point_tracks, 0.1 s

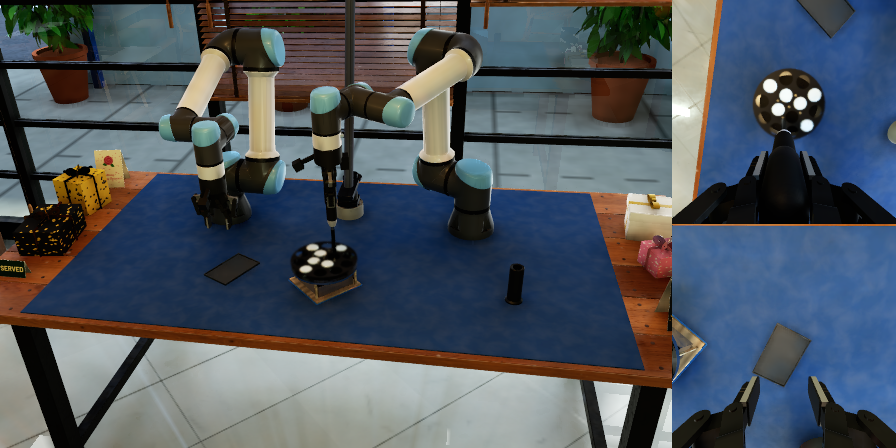R -342 -8 1912, 4 87 49, -98 -6 18, 52. L -15 -77 1789, 5 86 50, -7 -50 86, 34. Camera 1867, -4 -87 -49
0: (212.0, 183.2, 1.853)
1: (229.1, 221.1, 1.905)
2: (205.6, 219.7, 1.918)
10: (327.1, 154.5, 1.728)
11: (328.7, 190.3, 1.812)
12: (330.0, 199.5, 1.765)

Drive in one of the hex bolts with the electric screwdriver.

10: (328.0, 154.1, 1.728)
11: (329.1, 190.8, 1.807)
12: (330.1, 198.4, 1.769)
